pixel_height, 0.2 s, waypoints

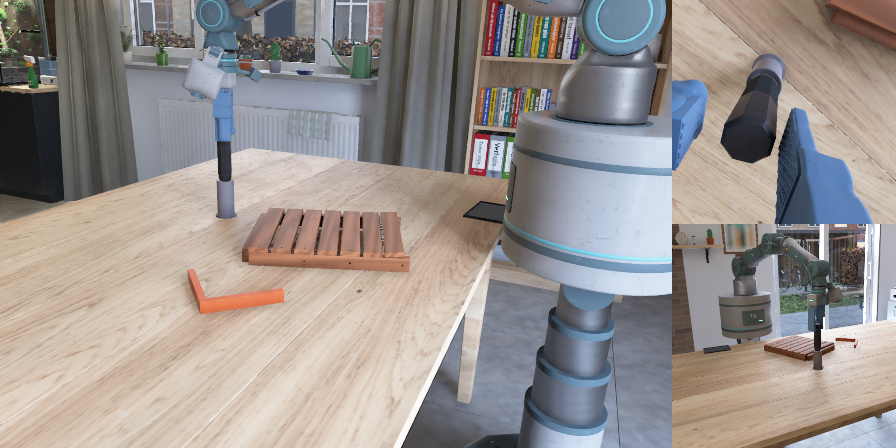R -240 214 1228, 0 100 -1, 5 -1 -100, 50. Base. Camera 405, 1 32 95, 100 -3 0

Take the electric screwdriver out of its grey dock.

R222145167500499501488 B500500500
